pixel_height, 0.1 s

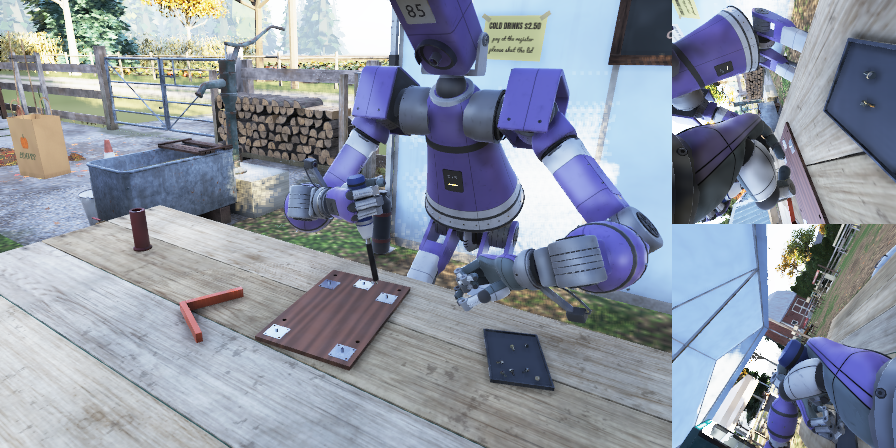R 105 238 822, 97 -25 -9, -10 -4 -99, 0, tips 35 65 101, 20 38 68, 6 37 67, -9 34 61. L 211 418 727, -83 55 4, -10 -8 -99, 5, tips 18 -33 106, 18 -61 108, 6 -44 73, -10 -40 66. Base. Camera 498, 0 35 94, 100 0 0

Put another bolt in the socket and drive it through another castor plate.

R370190244503506513500t499502499i501506490m500507491r499510493 L458301080500475481501t500500500i500500500m500501501r500500500 B500500500
